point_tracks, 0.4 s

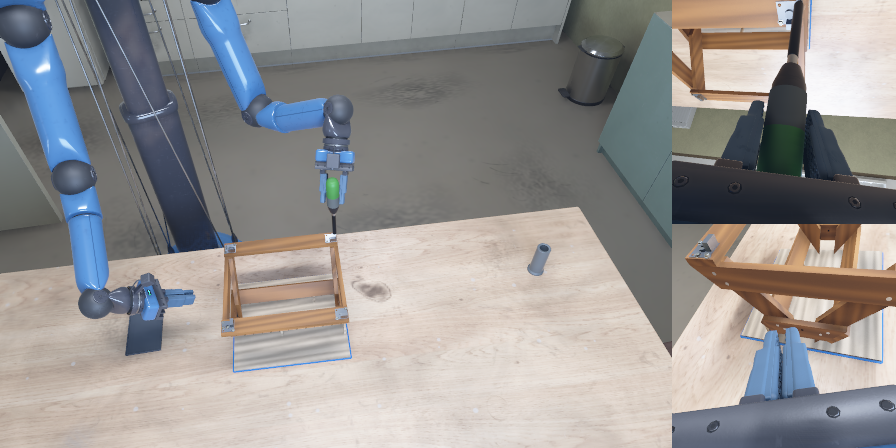R -380 189 1345, 77 3 63, 47 64 -61, 7. L -9 -65 1340, -7 99 14, 99 8 -12, 38. Base. Camera 2051, -3 -67 -74
0: (140.5, 299.0, 1.269)
1: (186.0, 292.5, 1.353)
2: (189.1, 300.1, 1.337)
10: (334.7, 150.4, 1.323)
11: (342.9, 198.5, 1.337)
12: (320.5, 196.7, 1.343)
base: (0.000, 0.000, 0.000)

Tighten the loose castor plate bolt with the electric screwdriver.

0: (140.4, 298.9, 1.269)
1: (185.9, 292.3, 1.354)
2: (189.1, 300.2, 1.336)
10: (334.7, 150.2, 1.323)
11: (341.0, 198.1, 1.337)
12: (322.3, 196.6, 1.343)
